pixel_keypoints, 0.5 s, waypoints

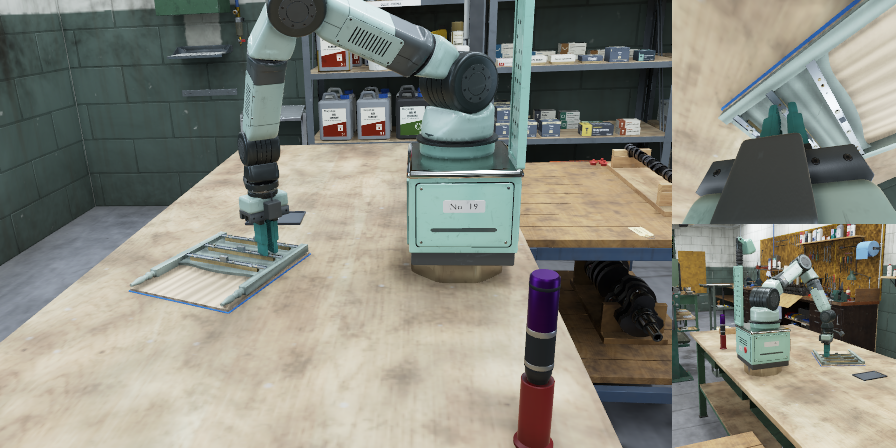R -149 52 1322, 4 94 33, -80 23 -56, 14. Camera 1284, -5 -94 -33

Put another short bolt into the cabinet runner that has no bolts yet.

R426441497436517499425524495
